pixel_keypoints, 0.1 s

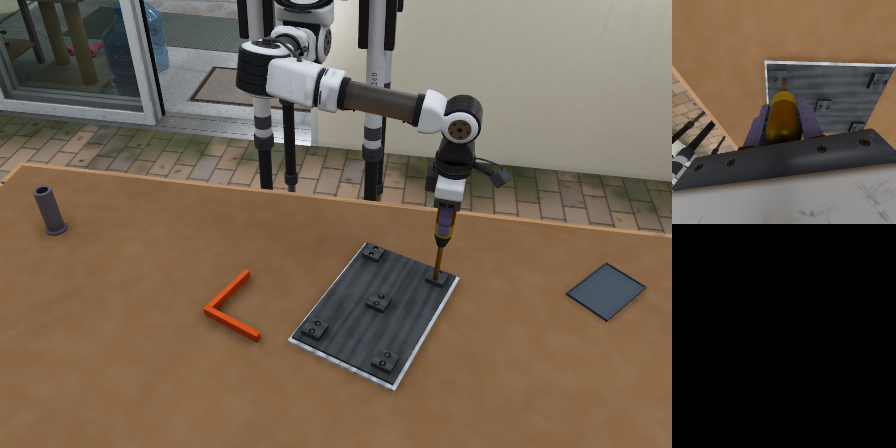R 207 -3 1144, -1 76 65, -26 62 -74, 35. Base. Camera 1671, 1 -77 -64

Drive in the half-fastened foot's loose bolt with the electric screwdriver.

R616418500608490489606500511 B500500500
